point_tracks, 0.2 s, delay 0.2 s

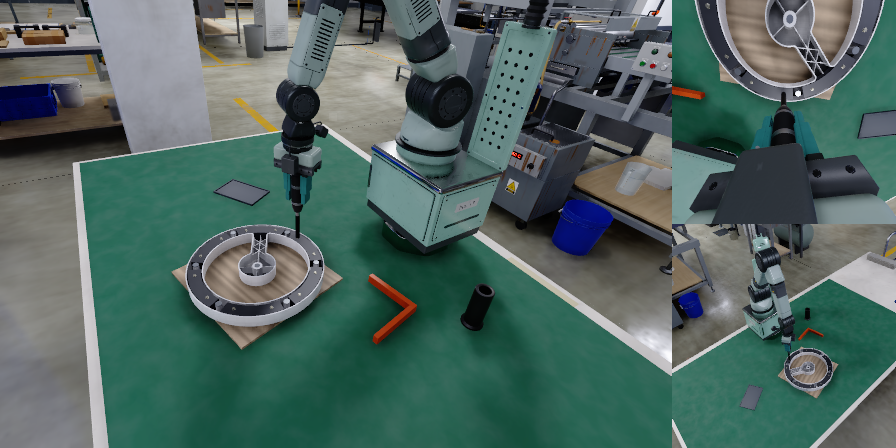R -90 -68 858, -6 81 59, -92 -27 28, 29. Camera 616, 6 -81 -58
0: (296.7, 146.9, 0.787)
1: (306.2, 196.9, 0.851)
2: (287.6, 191.6, 0.865)

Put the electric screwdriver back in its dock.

0: (306.9, 138.9, 0.752)
1: (310.3, 190.1, 0.820)
2: (302.2, 187.9, 0.825)
